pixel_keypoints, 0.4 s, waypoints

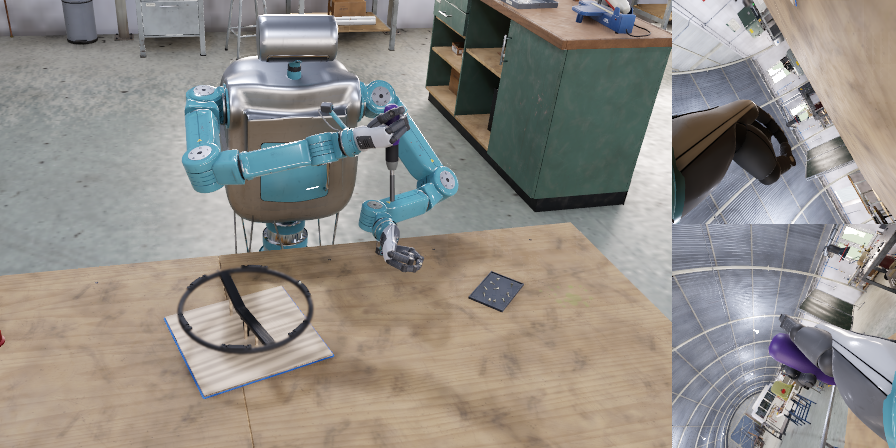R 168 -242 1520, 84 -52 16, 41 40 -82, 0, tips 63 97 78, 21 32 81, 5 28 66. L 210 104 1676, 85 42 -32, 45 -29 84, 0, tips 18 -41 106, 19 -54 107, 6 -45 63. Base. Camera 1093, 5 -85 -52

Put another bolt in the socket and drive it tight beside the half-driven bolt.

R540433527585395521589401521t501498502i501501488m500505491 L518537507559564492554570494t500497498i500503498m500500501
